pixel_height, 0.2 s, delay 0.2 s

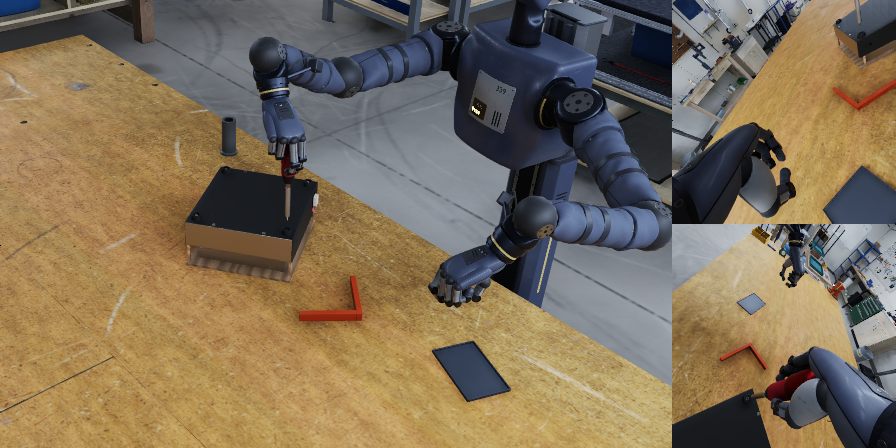R -43 863 1529, -5 100 7, 45 9 -89, 22, tips 15 29 124, 24 66 125, 6 66 125, -10 43 56, -22 42 51. L 276 945 1196, 0 100 0, 99 0 12, 3, tips 18 -34 106, 18 -60 108, 6 -43 74, -10 -40 66, -21 -39 60. Base. Camera 1152, 4 55 84, 100 -6 0

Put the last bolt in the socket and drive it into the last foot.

R287162290500500500485t501522492i498489497m500490496r500500500l501499501 L455303207i500500500m500500499r500500500l500500499 B500500500
